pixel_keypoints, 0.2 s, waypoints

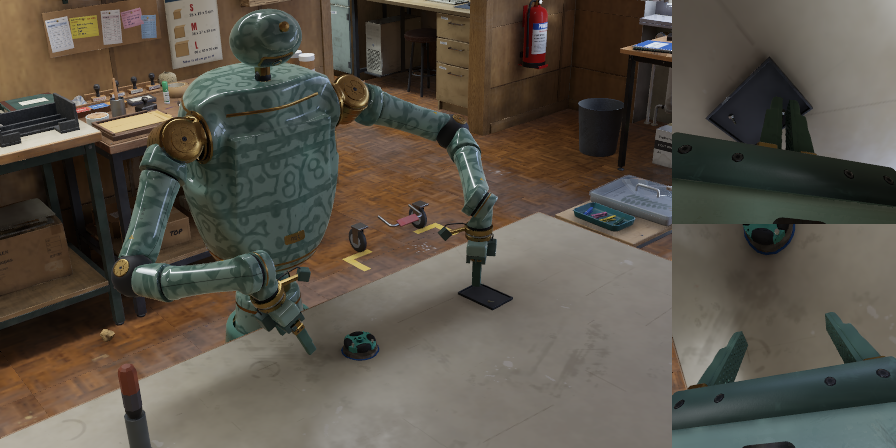R -85 241 1736, 37 70 61, 62 30 -73, 90. L 355 142 2084, 3 91 41, 24 -40 88, 6. Base. Camera 1797, -4 -91 -41

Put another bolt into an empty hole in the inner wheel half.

R436614500 L637512494633574494632583490 B500500500
